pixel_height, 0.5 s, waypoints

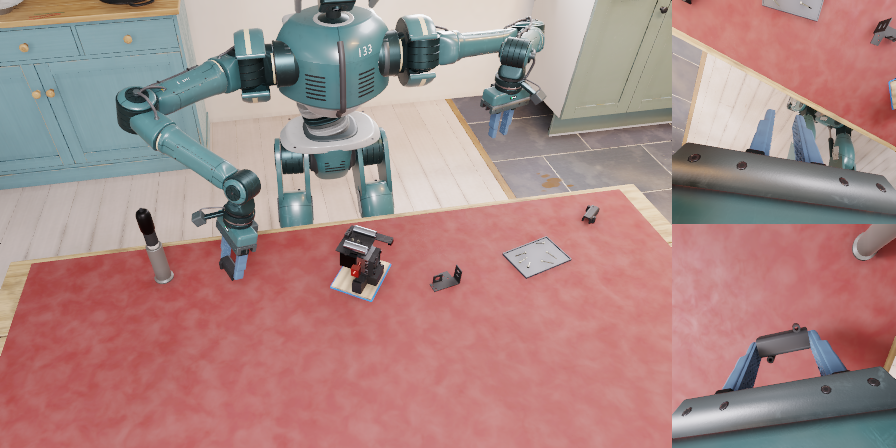R -249 897 844, -22 96 -15, -54 0 84, 61. L 401 756 1166, 0 100 0, -91 0 -42, 24. Base. Camera 1029, -1 68 74, 100 1 0

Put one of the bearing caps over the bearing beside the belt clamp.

R276238169501478500490 L497130273
